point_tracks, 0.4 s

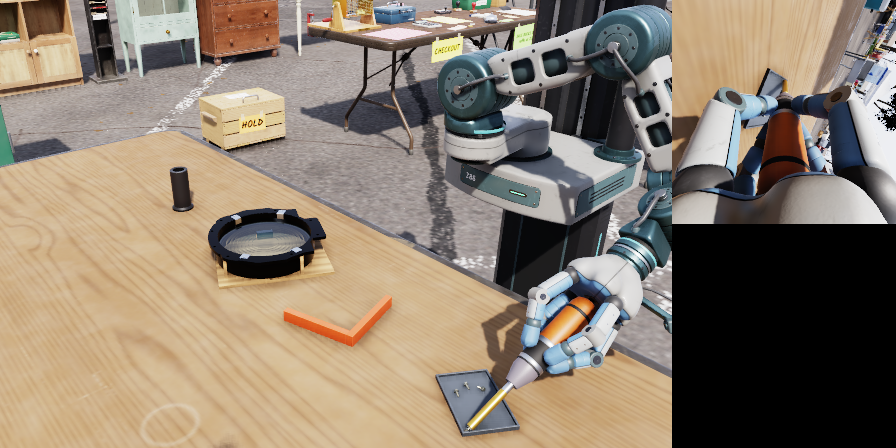R 276 166 806, -72 67 -14, -66 -74 -14, 28, tips 0 -23 157, 25 0 156, 0 23 157, -23 0 157. Base. Camera 1354, 0 -89 -45
0: (603.2, 286.1, 0.823)
1: (554.3, 361.3, 0.809)
2: (532.2, 335.7, 0.803)
3: (0.000, -0.023, 0.157)
4: (0.025, 0.000, 0.156)
5: (0.000, 0.023, 0.157)
6: (-0.023, 0.000, 0.157)
base: (0.000, 0.000, 0.000)

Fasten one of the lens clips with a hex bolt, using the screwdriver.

0: (602.5, 284.6, 0.820)
1: (550.1, 356.2, 0.806)
2: (534.8, 338.6, 0.801)
3: (-0.001, -0.001, 0.145)
4: (-0.014, 0.006, 0.128)
5: (-0.006, -0.021, 0.123)
6: (0.021, 0.006, 0.124)
base: (0.000, 0.000, -0.001)
